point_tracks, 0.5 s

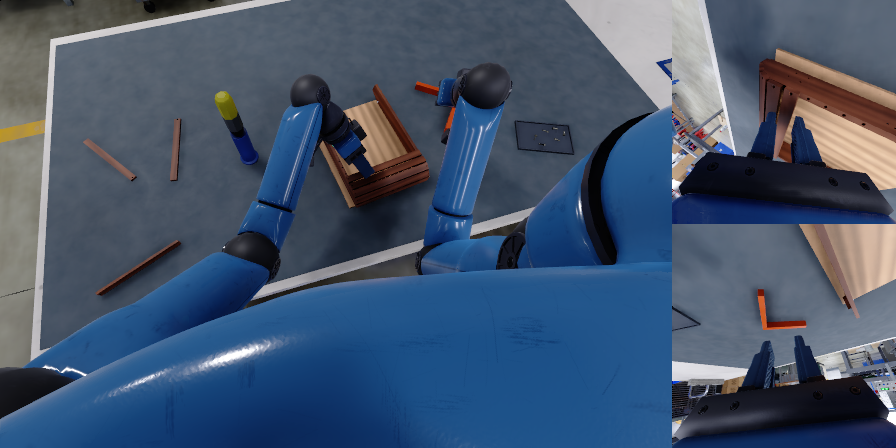R 268 -292 720, 10 -30 95, -99 -14 6, 30. L 67 -134 736, 52 47 72, -36 -64 68, 24. Base. Camera 705, 0 -37 -93
0: (465.1, 92.8, 0.606)
1: (460.8, 99.0, 0.718)
2: (438.9, 96.5, 0.721)
10: (337.6, 132.7, 0.650)
11: (359.4, 161.9, 0.751)
12: (367.3, 171.6, 0.721)
base: (0.000, 0.000, 0.000)

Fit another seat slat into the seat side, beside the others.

0: (465.2, 92.8, 0.606)
1: (460.9, 99.0, 0.718)
2: (439.0, 96.5, 0.721)
10: (328.1, 127.8, 0.635)
11: (351.5, 157.5, 0.737)
12: (359.4, 167.3, 0.707)
